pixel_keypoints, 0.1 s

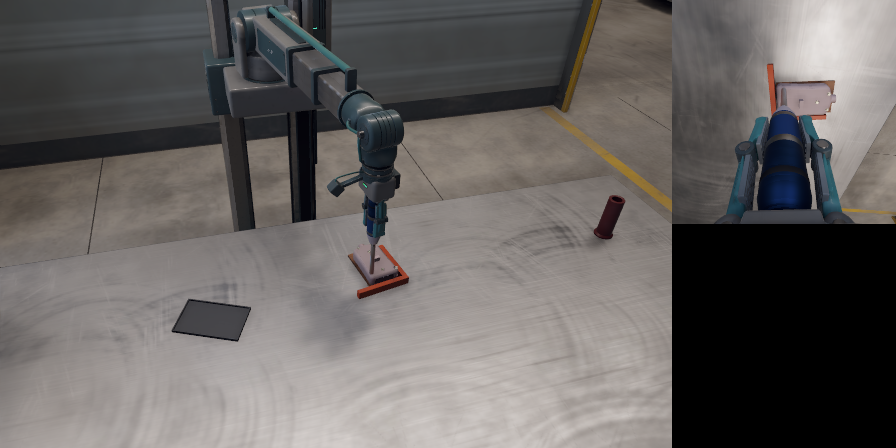R 82 1 1145, -1 78 62, -42 -57 71, 33. Base. Camera 888, 1 -79 -62

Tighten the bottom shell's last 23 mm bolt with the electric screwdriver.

R540433502538506512534497492 B500500500
